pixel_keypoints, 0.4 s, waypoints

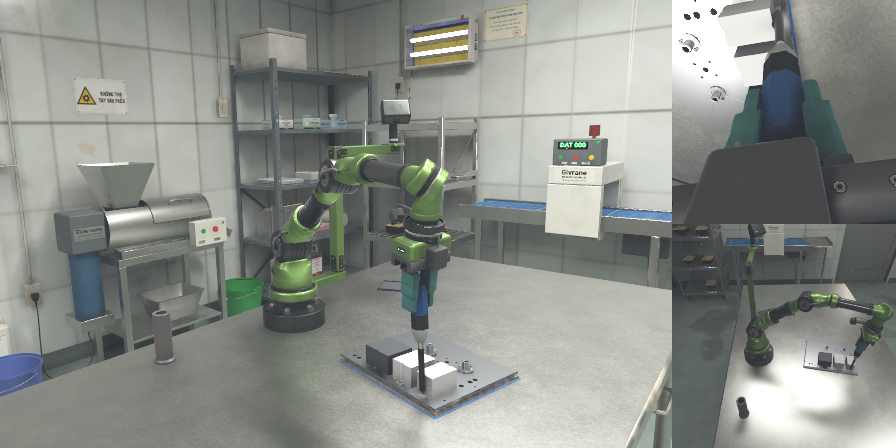R 145 136 894, -2 94 33, -82 18 -55, 30. Camera 1259, -2 -98 -18

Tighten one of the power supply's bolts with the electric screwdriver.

R585521503584612494576616512
